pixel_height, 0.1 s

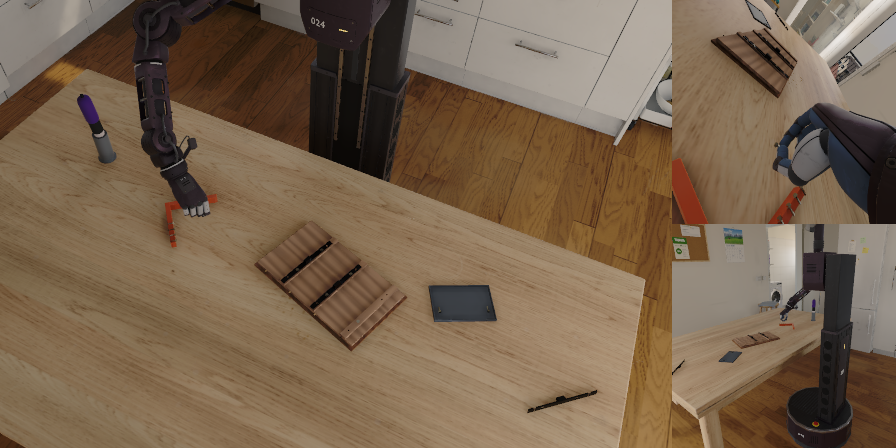R -269 1145 916, 4 100 -4, 67 -6 -74, 0, tips 15 35 90, 16 45 91, 6 38 53, -8 36 48, -18 35 43. Base. Camera 1208, 4 79 62, 100 -6 0

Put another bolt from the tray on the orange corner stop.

R183211057495527497500t500505498i501495497m500500500r500500500l500499501 B500500500
